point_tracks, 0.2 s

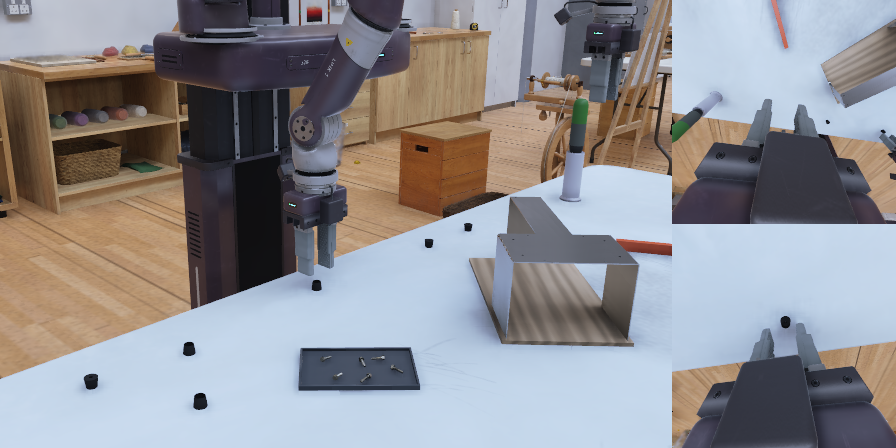R -32 62 1149, 0 95 32, -70 23 -67, 34. L 479 -232 1283, 0 95 32, -71 22 -67, 34. Base. Camera 1231, 1 -95 -32
0: (314.6, 189.8, 1.110)
1: (326.9, 257.4, 1.167)
2: (302.6, 266.3, 1.130)
10: (611.2, 23.6, 1.244)
11: (595.6, 94.7, 1.264)
12: (609.5, 91.6, 1.301)
base: (0.000, 0.000, 0.000)

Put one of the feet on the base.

0: (315.6, 199.4, 1.111)
1: (327.5, 266.7, 1.168)
2: (303.2, 275.7, 1.131)
10: (611.2, 23.6, 1.244)
11: (595.6, 94.7, 1.264)
12: (609.4, 91.7, 1.301)
